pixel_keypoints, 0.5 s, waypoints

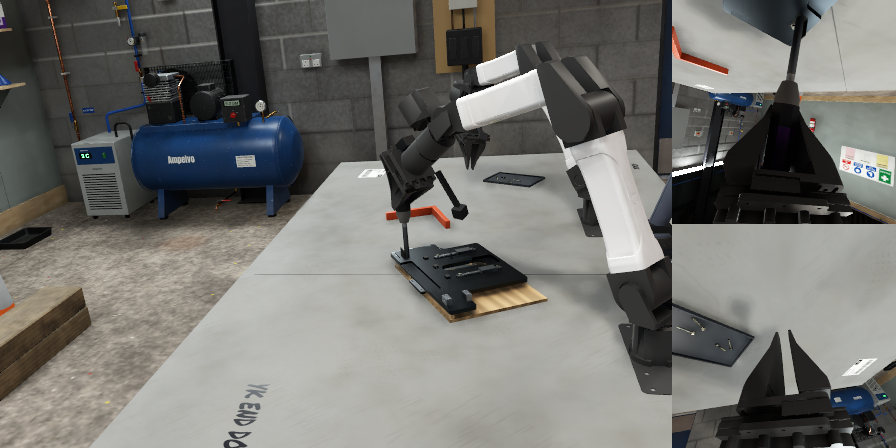R 384 -167 1856, -10 89 45, -99 -2 -17, 13. L 134 -41 1325, -41 44 80, -79 26 -55, 30. Camera 540, -10 -94 -32

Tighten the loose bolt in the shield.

R664345518667402520654404519 L595424500557472502571465498
